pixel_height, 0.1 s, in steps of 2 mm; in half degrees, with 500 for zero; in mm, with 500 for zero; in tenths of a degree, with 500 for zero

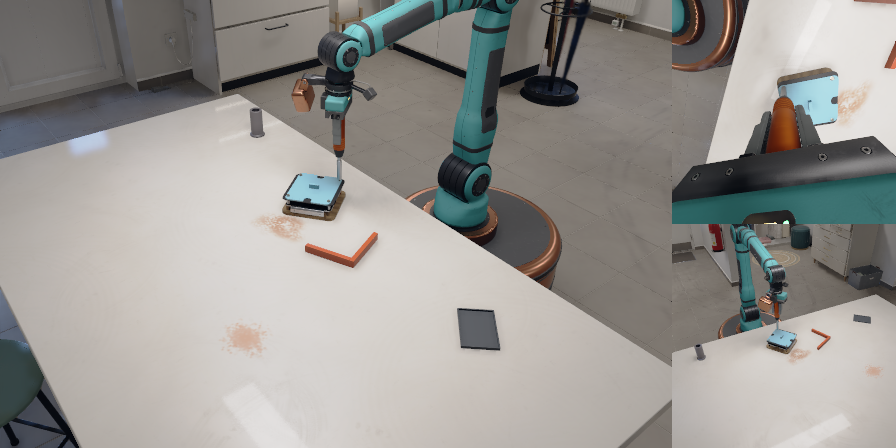R 8 750 1493, 0 100 -1, -22 -1 -97, 31. Base. Camera 1691, 0 57 82, 100 0 0

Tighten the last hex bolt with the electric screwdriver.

R338137469501500500469 B500500500
